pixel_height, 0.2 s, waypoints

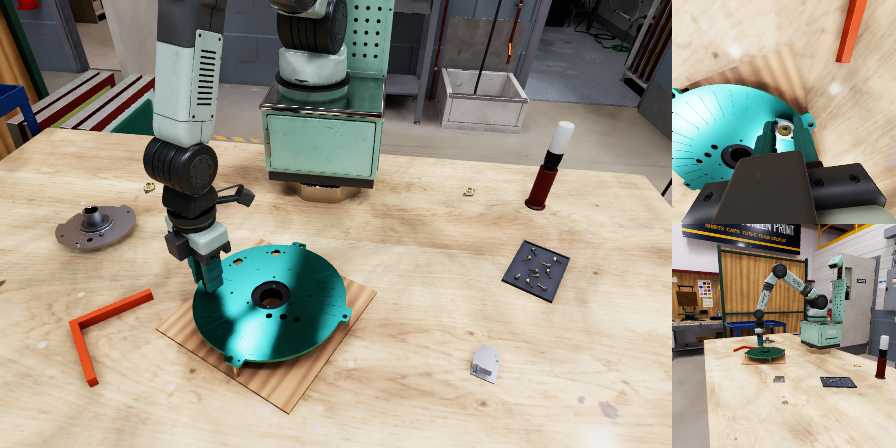R -201 530 510, 0 100 1, -76 0 65, 26. Camera 600, 2 62 78, 100 -3 0

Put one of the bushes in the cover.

R207277067500500500474
